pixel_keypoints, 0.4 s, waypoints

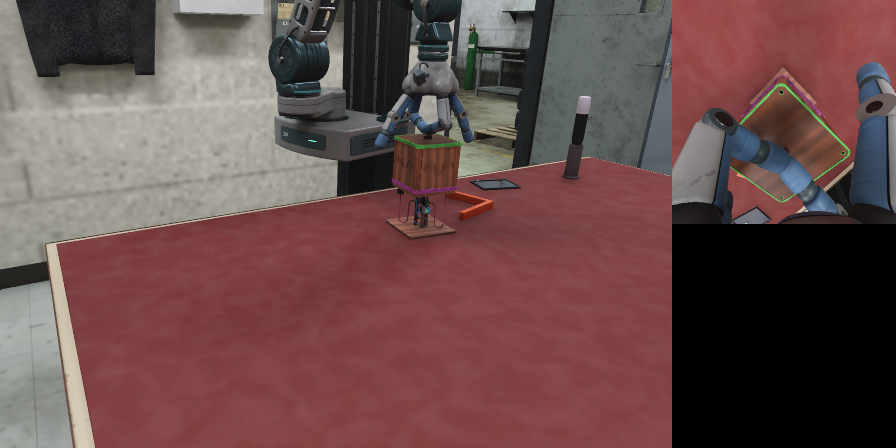R 186 -173 1068, -2 94 35, -37 -33 87, 0, tips 0 -7 126, 105 0 152, 0 6 126, -105 0 152. Base. Camera 1169, 2 -93 -36

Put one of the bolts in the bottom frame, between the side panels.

R593287502591378502586375502t500500500i500500501m500498499r500500501 B500500500
